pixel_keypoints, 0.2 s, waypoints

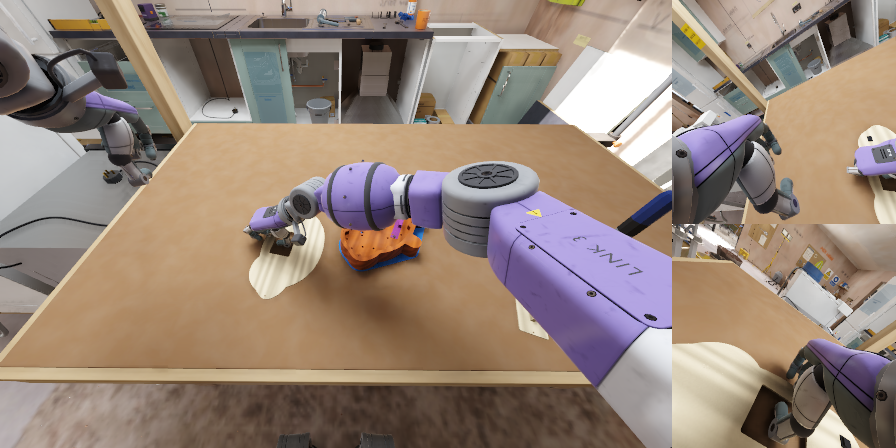R -174 49 605, -11 58 80, -97 -23 3, 23, tips 16 20 106, 17 73 107, 6 44 74, -10 40 66. L -295 -86 367, 0 65 76, 35 72 -61, 24, tips 16 -20 106, 17 -74 108, 7 -44 74, -10 -40 66. Base. Head 0 50. Camera 1256, 0 -64 -77

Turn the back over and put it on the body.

R427485501440529501428524501t501504500i500493500m500500500r500500500 L255296498315429503317408495t500499500i500500500m500500500r500500500 B500501500
